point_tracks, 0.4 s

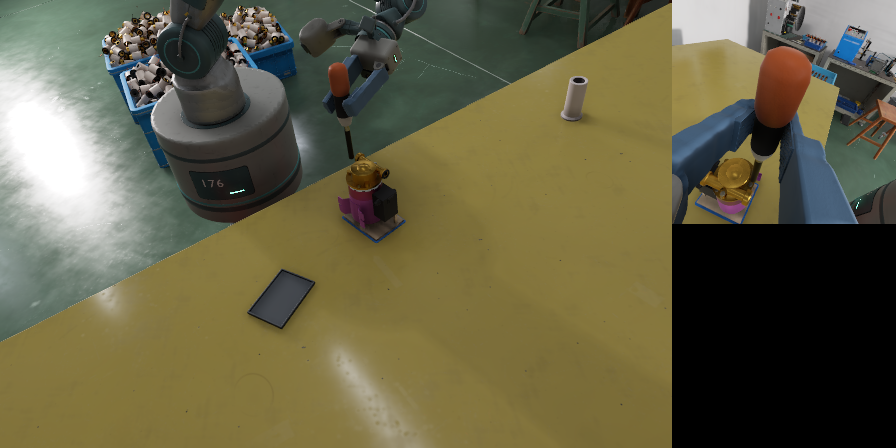R -6 -216 950, -52 82 -24, -78 -34 53, 28. Base. Camera 781, -13 -70 -71
0: (365.9, 53.5, 0.979)
1: (342.3, 106.0, 0.938)
2: (321.7, 100.0, 0.963)
base: (0.000, 0.000, 0.000)

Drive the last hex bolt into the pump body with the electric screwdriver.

0: (367.8, 52.8, 0.952)
1: (337.4, 105.6, 0.920)
2: (328.5, 102.9, 0.930)
